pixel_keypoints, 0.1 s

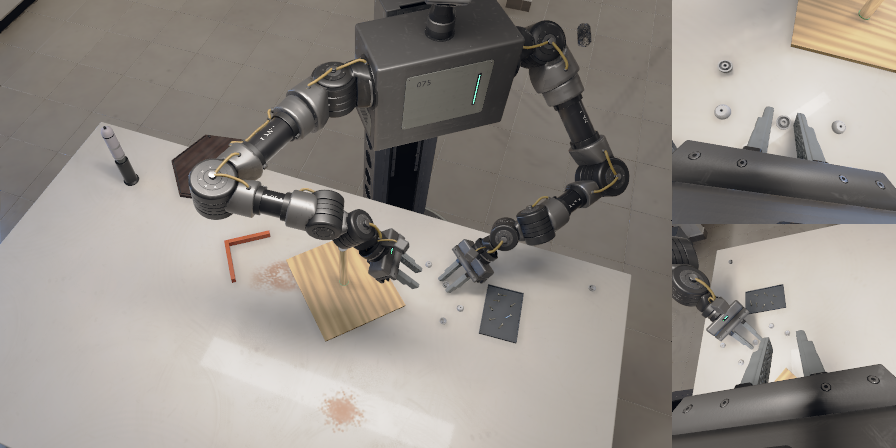R 181 121 1328, 70 52 48, -24 81 -53, 32. L 299 159 1555, -62 64 44, -41 -75 52, 27. Base. Camera 1402, -3 -56 -83

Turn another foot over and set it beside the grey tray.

R542537500 L641545500606578498612594501 B500500500
